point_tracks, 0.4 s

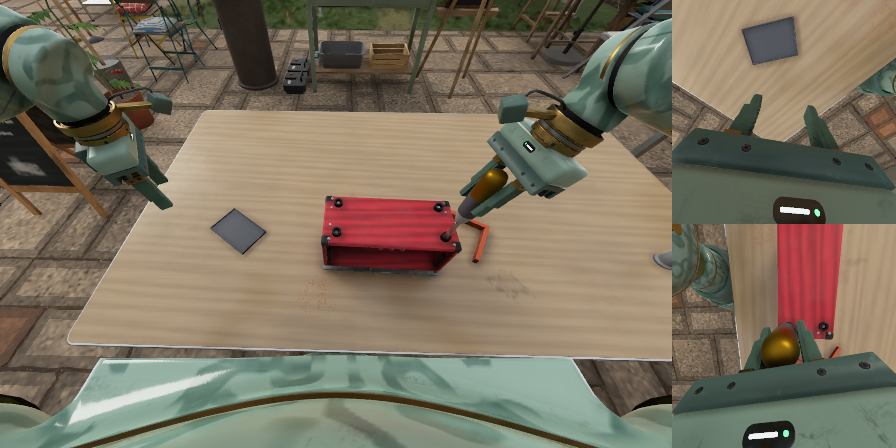R 239 -41 384, -35 55 76, -16 -83 53, 34. L -329 -64 421, 0 54 84, 49 73 -48, 60. Base. Head 0 57. Camera 592, 0 -54 -84
0: (549.3, 141.0, 0.294)
1: (482.1, 211.5, 0.370)
2: (466.7, 187.2, 0.399)
10: (104.6, 132.5, 0.320)
11: (162.5, 203.5, 0.402)
12: (157.6, 175.4, 0.440)
base: (0.000, 0.000, 0.000)
head: (0.000, 0.996)

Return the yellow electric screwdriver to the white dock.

0: (553.8, 134.9, 0.287)
1: (483.2, 205.7, 0.366)
2: (470.2, 185.8, 0.389)
10: (105.2, 132.2, 0.320)
11: (163.0, 203.3, 0.402)
12: (158.0, 175.2, 0.440)
